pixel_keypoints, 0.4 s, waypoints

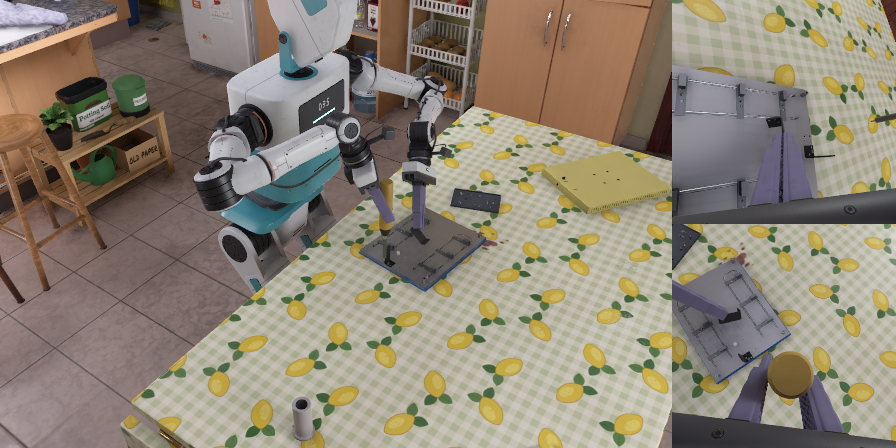R 125 -28 1515, 42 70 57, 6 61 -79, 31. L 228 2 1738, -3 100 -9, -53 -9 -84, 1. Base. Camera 1153, -2 -79 -61

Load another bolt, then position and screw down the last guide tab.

R531425500550477492551484508 L585443482577508487577508484 B500500500
